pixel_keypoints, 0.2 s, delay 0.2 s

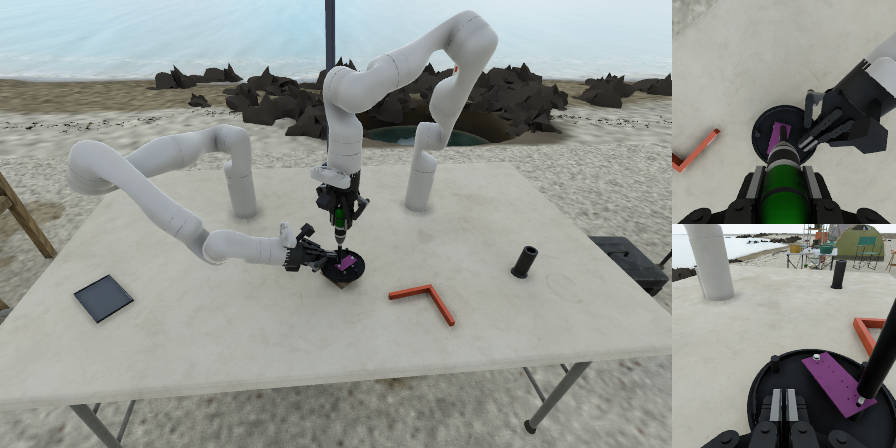R -23 92 953, 84 11 53, 37 59 -72, 3. L 13 -13 810, -3 78 62, -87 -33 37, 30. Camera 741, 2 -78 -62

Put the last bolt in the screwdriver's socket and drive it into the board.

R454544503489543507493553500 L506429502500490495508494509
